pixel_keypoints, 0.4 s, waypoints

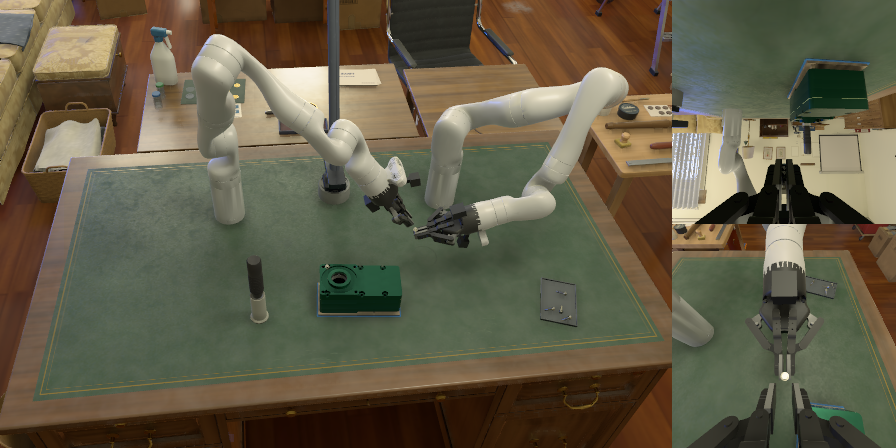R 179 -19 1608, 55 54 64, 12 71 -70, 17. L 233 22 1657, -96 27 11, 12 70 -70, 4. Camera 1349, 2 -70 -71

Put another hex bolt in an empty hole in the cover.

R545448500 L627493500585514502584508498
